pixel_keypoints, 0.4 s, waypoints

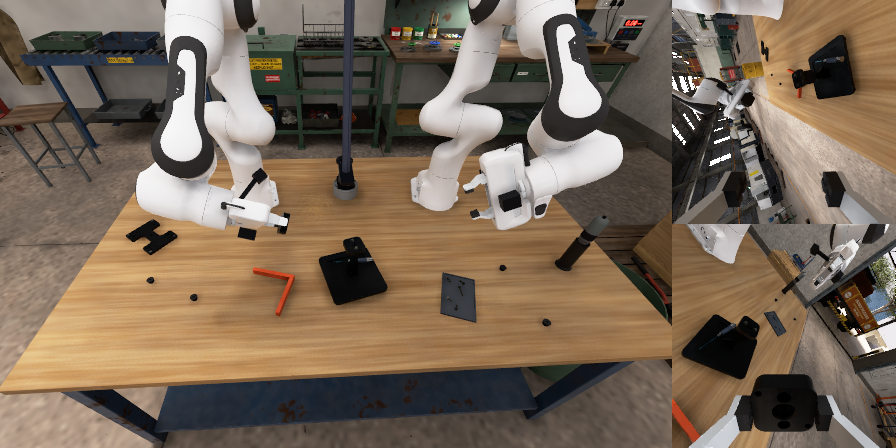R -129 -3 691, 92 23 31, 33 -7 -94, 48. L 316 -52 698, -90 34 27, 43 73 53, 64. Camera 770, 1 -72 -69

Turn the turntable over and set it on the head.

R427474492481476467483489475 L654453498599489475600444460
